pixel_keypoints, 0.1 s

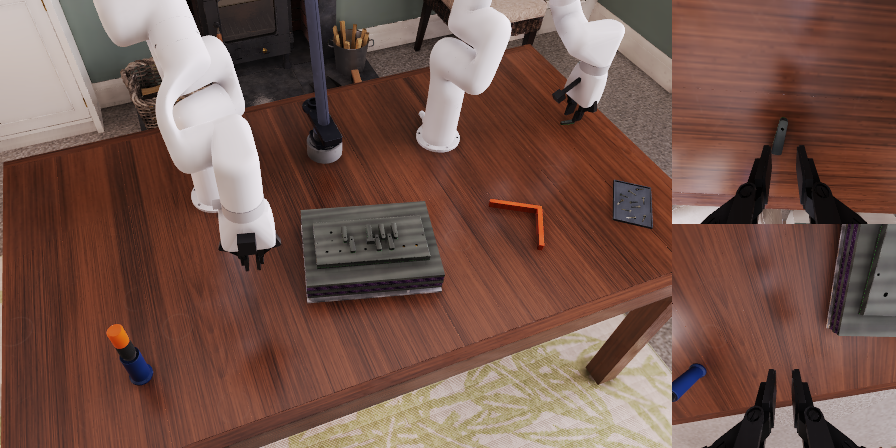R -167 67 1109, -1 64 77, 99 -8 9, 16. L 711 -337 1662, -1 63 77, -42 -71 57, 26. Camera 1861, 1 -64 -77

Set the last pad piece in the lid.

R409490500 L752283499734326500742341498
